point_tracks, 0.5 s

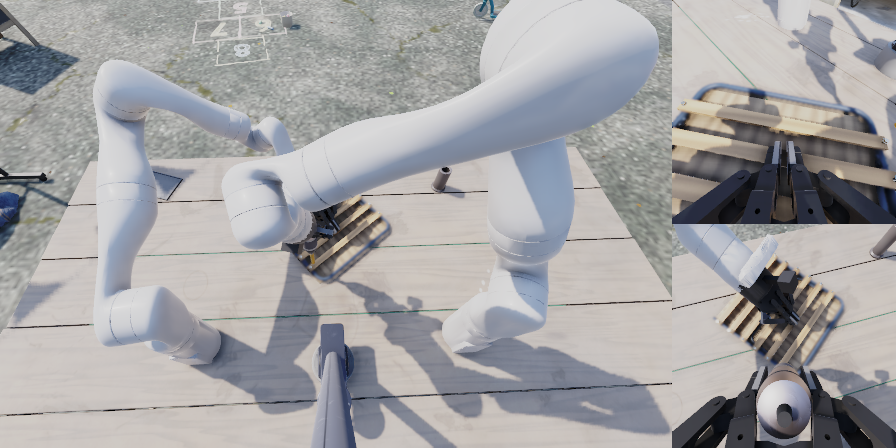R -63 13 669, 10 11 99, 97 19 -12, 38. L -13 3 893, 55 78 30, -62 62 -48, 6. Camera 811, 0 -52 -85
0: (293.7, 222.8, 0.550)
1: (294.3, 226.6, 0.673)
2: (319.2, 231.4, 0.665)
10: (307.3, 191.5, 0.857)
11: (327.9, 226.9, 0.887)
12: (333.4, 221.3, 0.899)

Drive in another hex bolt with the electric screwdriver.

0: (291.2, 224.5, 0.557)
1: (294.1, 228.4, 0.679)
2: (314.4, 232.5, 0.673)
10: (307.3, 192.6, 0.861)
11: (327.4, 228.1, 0.891)
12: (333.4, 222.2, 0.905)
